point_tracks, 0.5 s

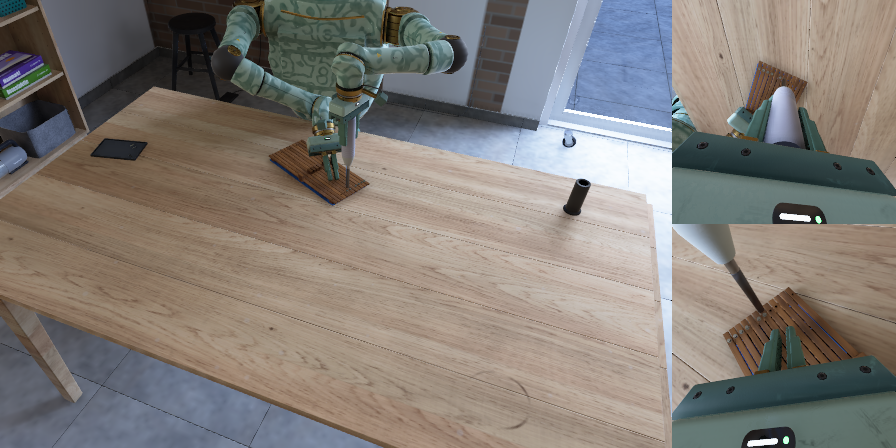R -8 -140 1497, 19 97 -11, -97 17 -19, 9. L 33 -229 1352, 0 73 68, -61 54 -58, 36. Base. Camera 948, 1 -73 -68
0: (324.3, 135.9, 1.511)
1: (336.9, 174.4, 1.500)
2: (327.4, 175.9, 1.495)
10: (348.6, 95.1, 1.270)
11: (341.2, 140.8, 1.336)
12: (353.9, 131.4, 1.368)
base: (0.000, 0.000, 0.000)

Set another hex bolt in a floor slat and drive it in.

0: (306.2, 123.2, 1.495)
1: (315.7, 163.4, 1.492)
2: (305.7, 164.3, 1.488)
10: (348.7, 82.9, 1.245)
11: (344.0, 129.8, 1.312)
12: (351.1, 121.0, 1.343)
